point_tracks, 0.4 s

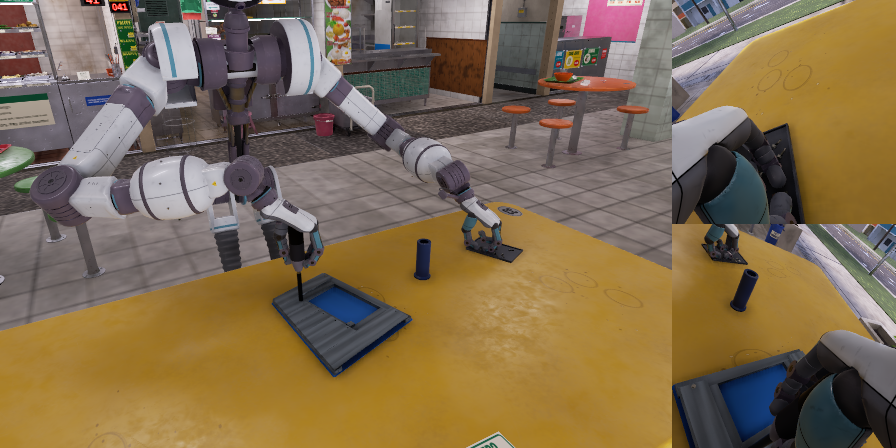R -91 85 1157, 1 90 44, 99 6 -14, 23, tips 16 30 152, 34 71 153, 8 77 154. L 459 84 1465, -1 95 31, -86 -17 47, 0, tips 24 -44 132, 27 -73 135, 9 -54 93. Base. Camera 1458, -3 -91 -42
0: (296.7, 213.5, 1.105)
1: (290.4, 256.3, 1.160)
2: (307.2, 257.6, 1.154)
3: (0.016, 0.030, 0.152)
4: (0.034, 0.071, 0.153)
5: (0.008, 0.077, 0.154)
10: (483.7, 213.3, 1.428)
11: (476.2, 248.8, 1.470)
12: (482.6, 250.0, 1.460)
13: (0.024, -0.044, 0.132)
14: (0.027, -0.073, 0.135)
15: (0.009, -0.054, 0.093)
base: (0.000, 0.000, 0.000)

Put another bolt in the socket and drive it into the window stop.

0: (296.8, 216.9, 1.107)
1: (293.4, 259.6, 1.162)
2: (304.5, 260.4, 1.158)
3: (0.025, 0.061, 0.143)
4: (0.032, 0.060, 0.149)
5: (0.008, 0.061, 0.147)
10: (483.7, 214.4, 1.429)
11: (476.1, 249.8, 1.472)
12: (482.4, 251.0, 1.462)
13: (0.024, -0.045, 0.133)
14: (0.027, -0.072, 0.135)
